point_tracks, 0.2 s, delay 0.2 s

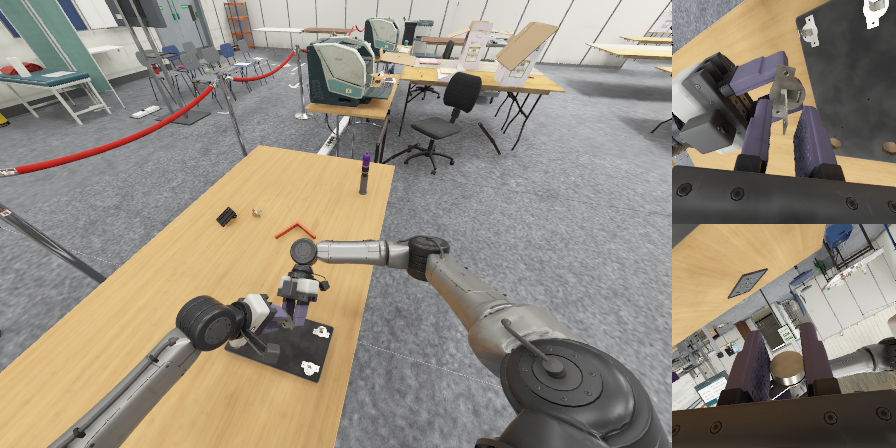R -111 245 577, -15 95 -27, 87 0 -50, 28. L -145 225 535, 47 31 83, -62 79 5, 22. Base. Head -50 46. Camera 1533, 0 -69 -72
0: (300.7, 271.2, 0.609)
1: (284.7, 316.3, 0.589)
2: (299.2, 320.2, 0.565)
10: (231.8, 319.3, 0.436)
11: (269.1, 323.8, 0.536)
12: (279.7, 310.3, 0.534)
base: (0.000, 0.000, 0.000)
head: (-0.874, 0.803)

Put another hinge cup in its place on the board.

0: (300.7, 271.2, 0.609)
1: (288.8, 317.4, 0.582)
2: (294.9, 319.0, 0.572)
10: (231.7, 319.3, 0.435)
11: (271.8, 320.3, 0.535)
12: (276.9, 313.8, 0.534)
head: (-0.872, 0.805)
